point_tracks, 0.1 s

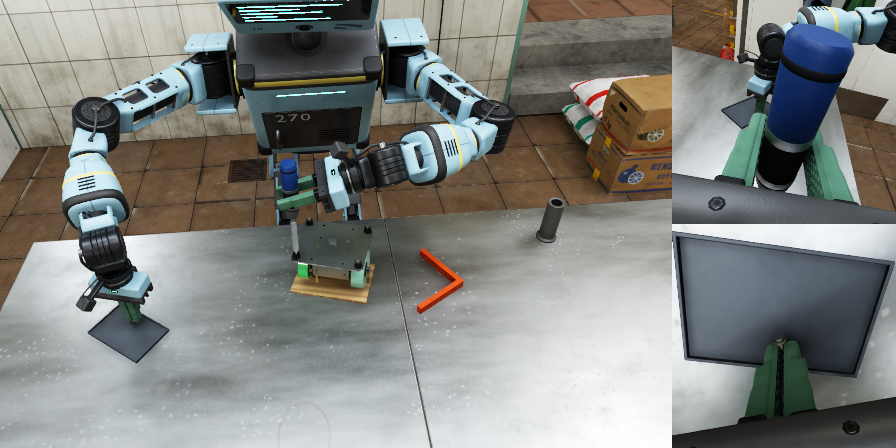R -438 198 1176, 3 74 67, -98 -11 16, 3. L -100 -52 1048, -96 27 11, -10 -67 74, 31. Base. Camera 948, -3 -74 -67
0: (116.6, 276.9, 1.095)
1: (137.9, 314.9, 1.174)
2: (128.2, 313.5, 1.177)
10: (342.4, 178.7, 1.034)
11: (282.7, 188.1, 1.067)
12: (283.5, 204.7, 1.029)
base: (0.000, 0.000, 0.000)

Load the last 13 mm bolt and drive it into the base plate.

0: (118.7, 265.8, 1.089)
1: (138.2, 307.0, 1.163)
2: (129.2, 306.3, 1.165)
10: (342.4, 180.7, 1.038)
11: (283.2, 194.9, 1.059)
12: (283.5, 201.6, 1.044)
